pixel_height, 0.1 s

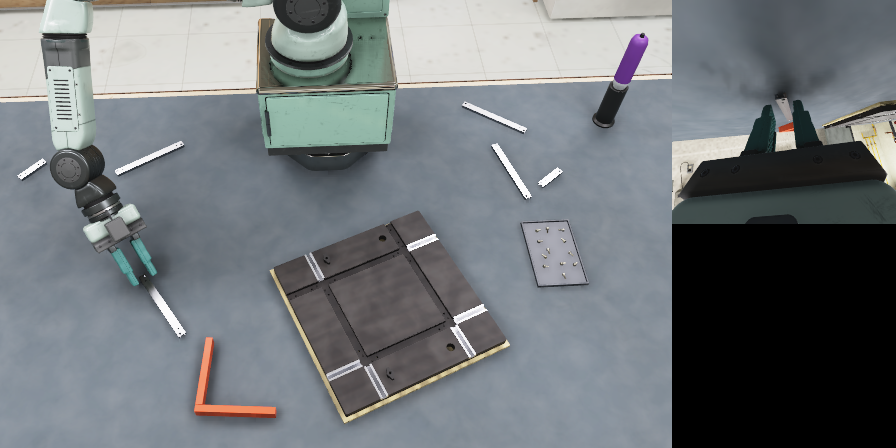R -356 1044 639, 43 70 -56, 80 0 61, 26. Camera 1071, 0 81 58, 100 0 0

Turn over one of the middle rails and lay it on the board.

R141274021
